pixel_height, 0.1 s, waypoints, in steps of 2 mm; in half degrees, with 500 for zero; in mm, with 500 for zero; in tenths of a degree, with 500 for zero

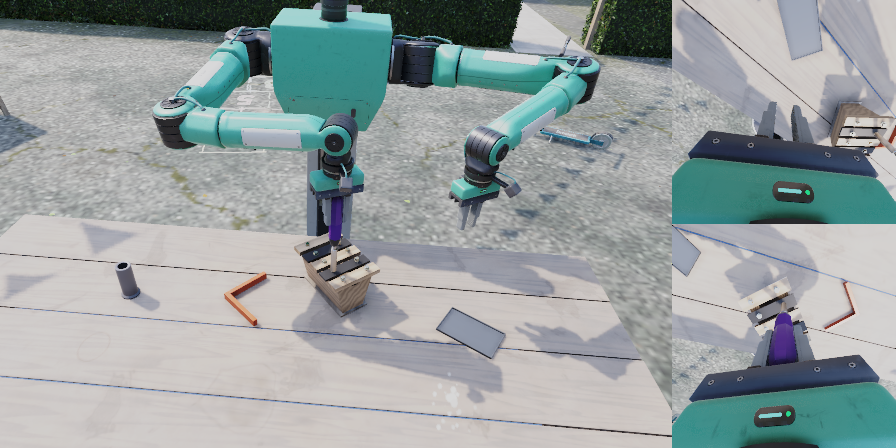R 23 615 867, 0 100 0, -94 0 -35, 28. L 344 647 908, 0 100 1, -90 0 -44, 22. Base. Camera 1659, 2 59 81, 100 -4 0

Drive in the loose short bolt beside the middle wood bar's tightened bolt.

R334216522499500500472 L465222506 B500500500
